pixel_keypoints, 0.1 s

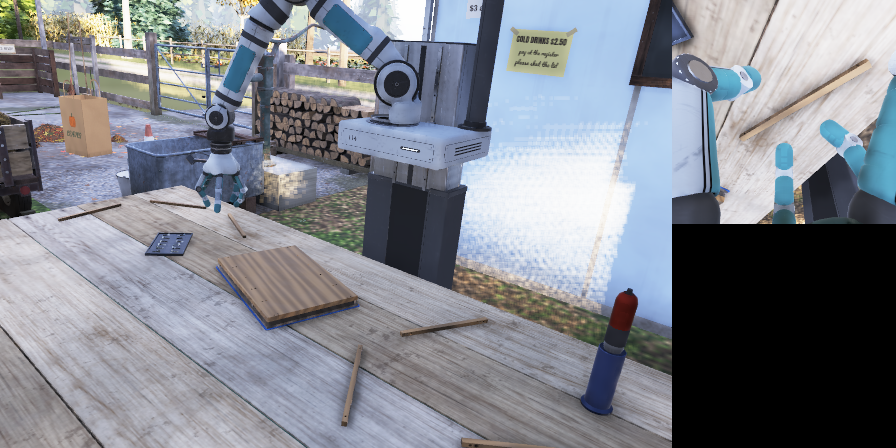R -340 -68 1449, -5 94 34, 91 -9 40, 70, tips 0 -43 146, 112 -37 129, 25 35 145, -25 35 145, -112 -37 129. Base. Camera 1293, 5 -94 -34

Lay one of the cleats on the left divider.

R385416505t500500500i500500500m501500500r499500500l500500500
